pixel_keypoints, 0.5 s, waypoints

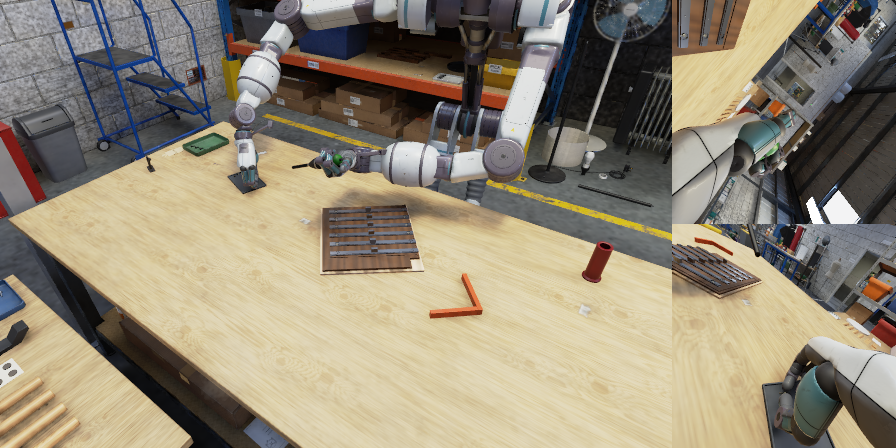R -303 -146 1602, 10 80 59, -3 60 -80, 0, tips 24 44 133, 27 72 136, 8 54 93. L -35 -231 1218, -44 -52 -73, 34 -85 40, 0, tips 85 -117 98, 31 -60 103, 7 -52 92. Base. Camera 844, -3 -80 -60

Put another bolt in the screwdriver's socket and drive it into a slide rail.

R413395504420437503417441503t500500500i500500500m500500500 L505416499488373499486382499t498499500i500500496m500499497 B500500500
